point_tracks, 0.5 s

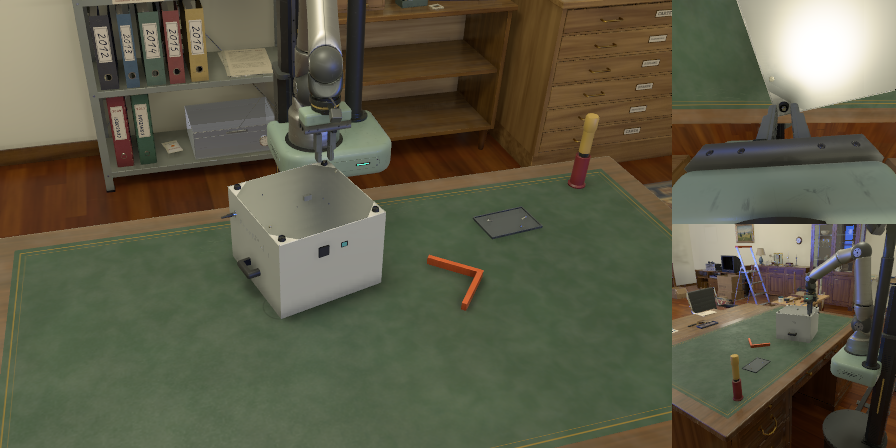R -27 -159 1717, -2 82 57, -94 18 -30, 19. Base. Camera 1065, 2 -82 -57
0: (324.1, 107.3, 1.649)
1: (331.2, 153.1, 1.723)
2: (315.5, 155.7, 1.711)
base: (0.000, 0.000, 0.000)

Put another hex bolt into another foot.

0: (324.3, 98.8, 1.636)
1: (331.4, 145.3, 1.710)
2: (315.6, 147.8, 1.698)
